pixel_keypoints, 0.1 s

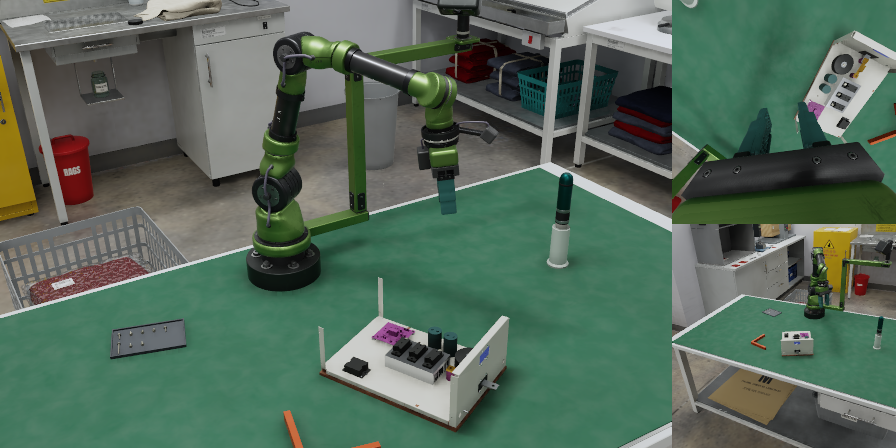R 211 -42 1449, 15 88 45, -4 46 -88, 39. Camera 905, -4 -89 -46

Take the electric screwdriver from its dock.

R619369519624444520629465517
